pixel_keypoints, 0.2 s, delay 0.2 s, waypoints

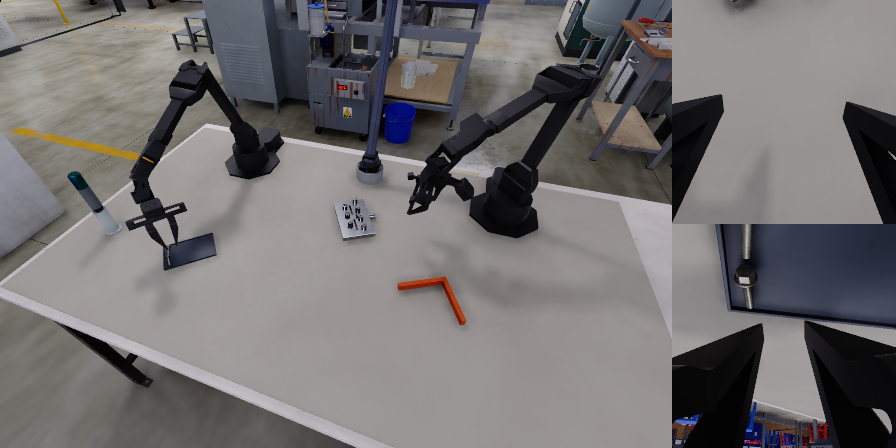R -471 59 918, 26 92 30, 83 -37 41, 22. L 224 -56 932, -28 60 75, 34 -67 67, 66. Camera 738, -2 -71 -71

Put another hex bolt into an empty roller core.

R314475503323538504339530500 L597425499578456500573484500
